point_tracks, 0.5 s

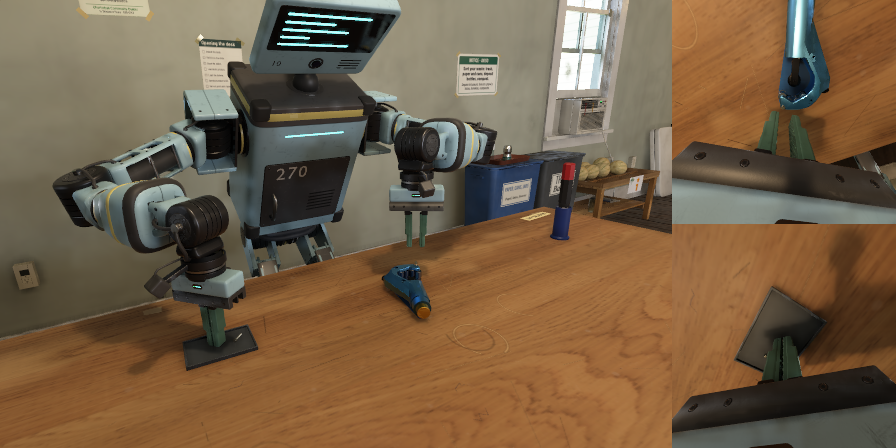R -205 193 651, 4 96 29, -94 -6 35, 2. L 175 37 837, 5 96 29, -98 -1 21, 16. Base. Camera 1143, -5 -95 -29
0: (205.2, 271.7, 0.616)
1: (220.5, 337.0, 0.648)
2: (210.1, 335.0, 0.655)
10: (415.4, 185.9, 0.803)
11: (406.4, 239.4, 0.841)
12: (423.1, 239.8, 0.833)
base: (0.000, 0.000, 0.000)

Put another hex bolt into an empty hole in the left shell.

0: (214.3, 249.3, 0.616)
1: (233.0, 313.1, 0.654)
2: (223.5, 311.4, 0.662)
10: (393.6, 162.5, 0.813)
11: (376.1, 216.6, 0.818)
12: (392.8, 219.2, 0.812)
